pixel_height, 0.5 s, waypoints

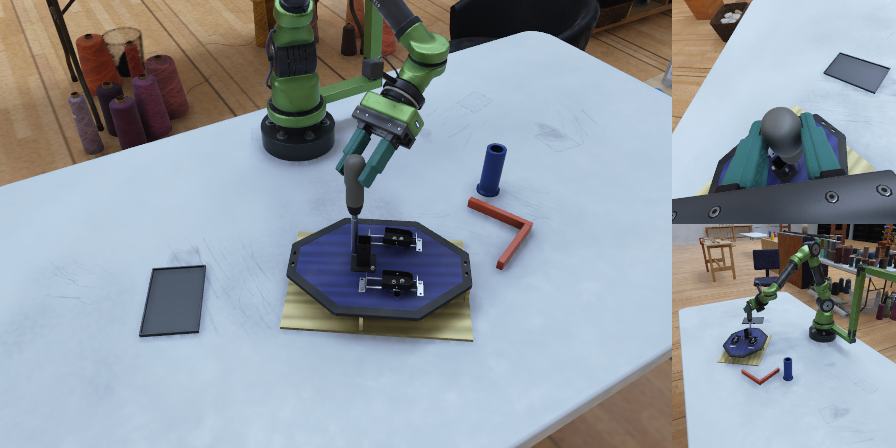R 26 543 699, -53 57 -63, -75 3 66, 34. Camera 768, -1 68 73, 100 1 0

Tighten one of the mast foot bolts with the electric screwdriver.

R354173224501500499466
